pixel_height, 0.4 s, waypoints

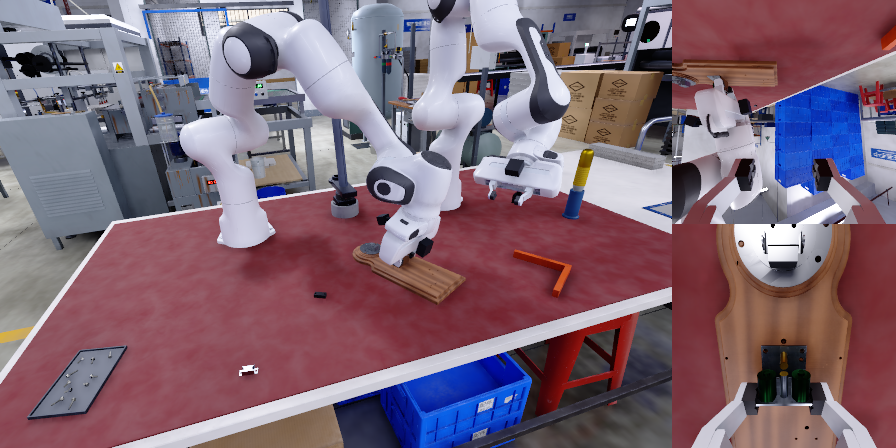R 154 478 756, -17 97 18, 73 0 69, 40. L 407 339 792, -57 57 -59, 72 0 -70, 49. Camera 519, -2 44 90, 100 6 0

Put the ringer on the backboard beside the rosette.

R404257037500500500515 L505196180500500500500
